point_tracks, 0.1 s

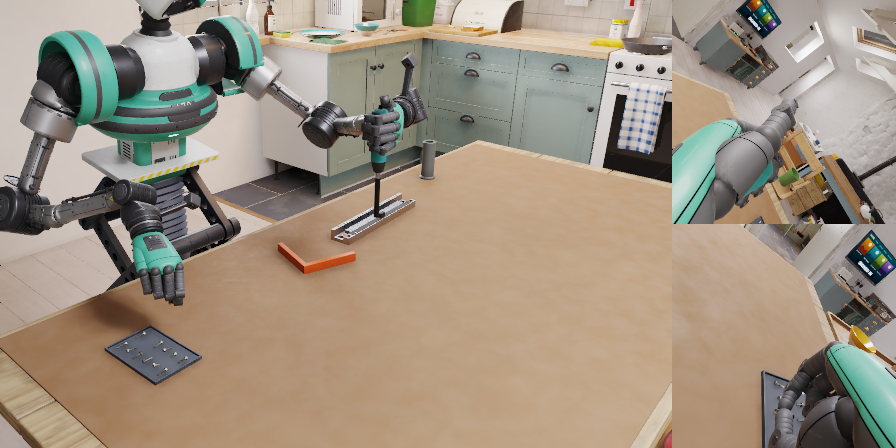R -289 148 1131, 9 97 21, 51 14 -85, 0, tips 17 39 106, 19 51 108, 7 45 63, -11 43 56, -22 42 51. L 30 -193 1186, -91 15 -39, -42 -40 81, 0, tips 64 -96 79, 22 -52 85, 5 -48 85, -12 -47 84, -30 -56 82. Base. Camera 658, 1 -91 -41
0: (163.6, 240.6, 1.106)
1: (171.9, 304.1, 1.140)
2: (175.2, 306.8, 1.123)
3: (0.017, 0.039, 0.106)
4: (0.019, 0.051, 0.108)
5: (0.007, 0.045, 0.063)
6: (-0.011, 0.043, 0.056)
7: (-0.022, 0.042, 0.051)
10: (406.3, 114.5, 1.233)
11: (348.8, 118.6, 1.195)
12: (353.5, 121.5, 1.178)
13: (0.064, -0.096, 0.079)
14: (0.022, -0.052, 0.085)
15: (0.005, -0.048, 0.085)
16: (-0.012, -0.047, 0.084)
17: (-0.030, -0.056, 0.082)
base: (0.000, 0.000, 0.000)

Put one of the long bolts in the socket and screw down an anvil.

0: (179.4, 235.1, 1.125)
1: (184.5, 299.5, 1.150)
2: (188.6, 301.5, 1.134)
3: (0.020, 0.056, 0.096)
4: (0.023, 0.037, 0.097)
5: (0.007, 0.045, 0.064)
7: (-0.021, 0.041, 0.051)
10: (407.3, 119.3, 1.237)
11: (349.9, 123.9, 1.200)
12: (354.5, 126.8, 1.183)
13: (0.064, -0.096, 0.080)
14: (0.022, -0.052, 0.083)
15: (0.005, -0.048, 0.081)
16: (-0.012, -0.046, 0.081)
17: (-0.030, -0.056, 0.081)
